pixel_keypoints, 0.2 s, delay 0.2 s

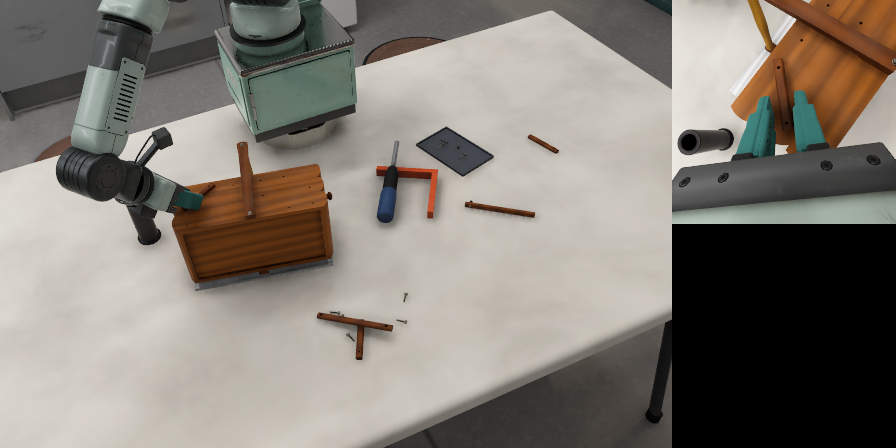R -262 -46 1138, 43 13 89, 82 36 -45, 23. Camera 920, -8 -71 -70

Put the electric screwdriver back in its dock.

R303434492344448491358457494
